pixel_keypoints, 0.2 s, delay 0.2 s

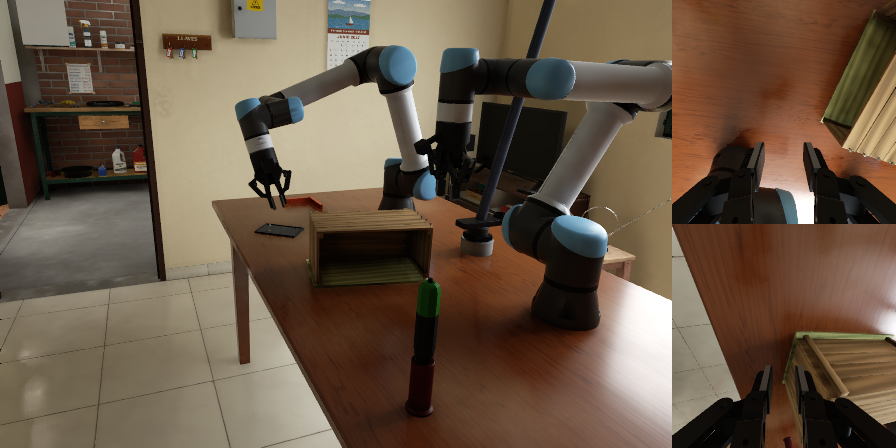R -173 -70 1421, 29 95 10, 92 -31 26, 22. L 253 -82 1096, -2 95 32, -49 -28 82, 39. Camera 561, 2 -95 -31

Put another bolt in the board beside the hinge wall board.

R430410548432468545444464527 L615365500601440500619449500
